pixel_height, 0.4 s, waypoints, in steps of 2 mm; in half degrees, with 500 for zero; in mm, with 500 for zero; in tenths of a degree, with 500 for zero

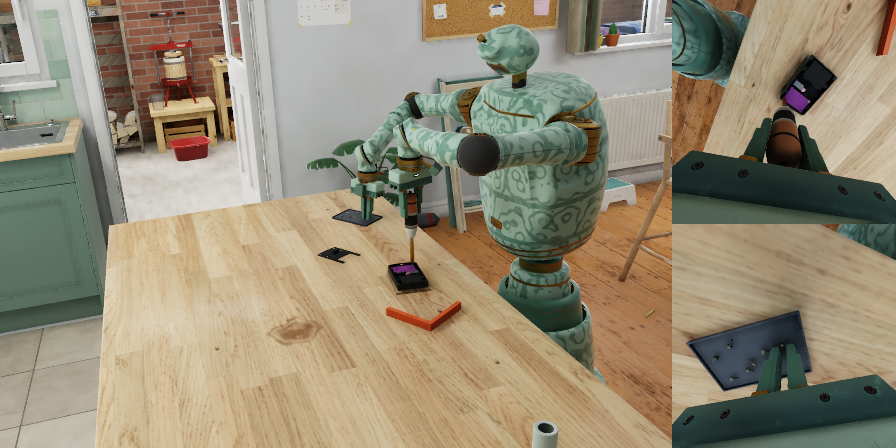R 57 787 2068, -6 100 -7, 74 0 -67, 9. L 164 625 1658, 0 100 1, -84 0 -54, 35. Base. Camera 1566, -2 37 93, 100 6 0

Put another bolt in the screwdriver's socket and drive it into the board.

R366215388500500500510 L410210470501500500465 B500500500
